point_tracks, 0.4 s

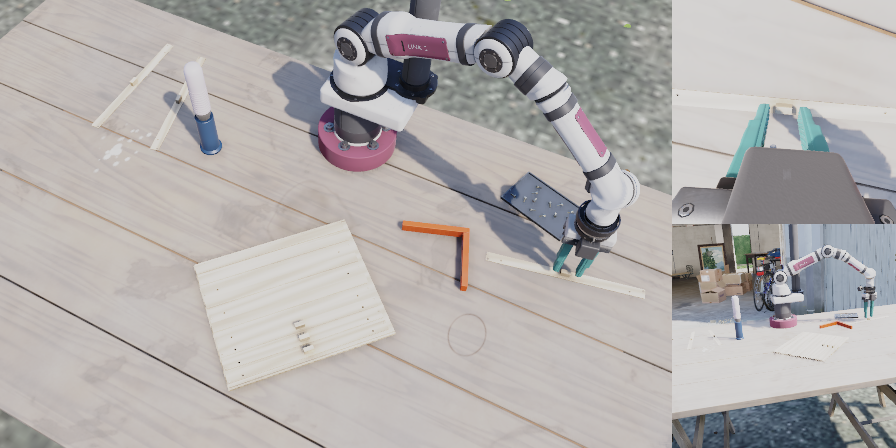R 436 82 1219, 0 55 83, -96 -23 16, 30. Camera 1091, 0 -56 -83
0: (588.5, 231.7, 1.120)
1: (581.3, 269.7, 1.216)
2: (554.4, 263.3, 1.223)

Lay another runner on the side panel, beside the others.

0: (587.7, 232.8, 1.123)
1: (580.7, 270.7, 1.219)
2: (553.8, 264.2, 1.226)
